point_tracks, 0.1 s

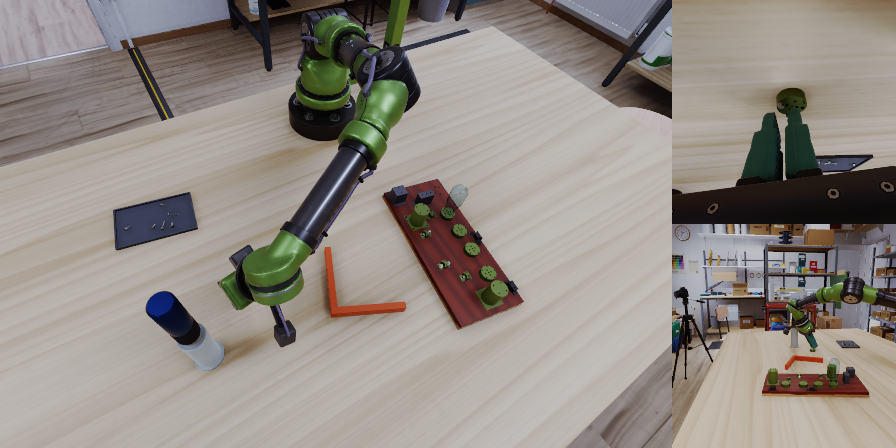R -154 95 593, -38 17 91, -75 52 -41, 10. Camera 588, 7 -56 -83
0: (257.9, 275.5, 0.484)
1: (252.9, 272.9, 0.599)
2: (238.0, 283.2, 0.587)

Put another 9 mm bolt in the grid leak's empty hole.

0: (254.8, 278.3, 0.484)
1: (253.6, 274.0, 0.601)
2: (237.9, 283.0, 0.590)
